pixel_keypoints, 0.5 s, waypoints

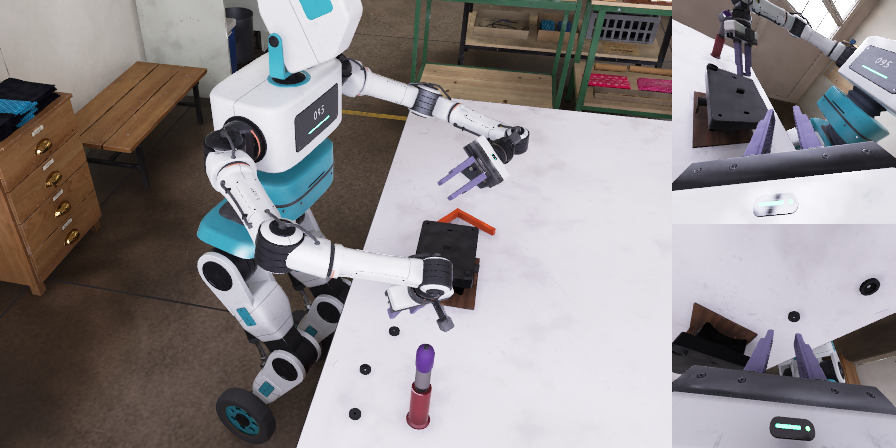R 149 193 1487, -15 37 92, -95 20 -24, 38. L 286 -90 1682, -77 52 -36, -56 -83 0, 34. Base. Camera 1883, 0 -79 -61

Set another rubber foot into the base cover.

R570630513569641513545649514 L643411500 B500500500
